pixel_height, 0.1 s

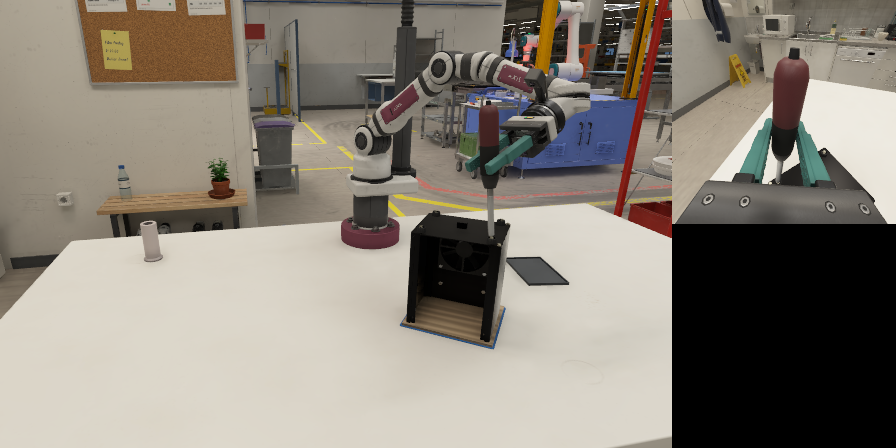R 237 163 729, -77 38 -51, -52 9 85, 31. Camera 497, 0 34 94, 100 1 0

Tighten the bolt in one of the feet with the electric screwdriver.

R480164334502499497469
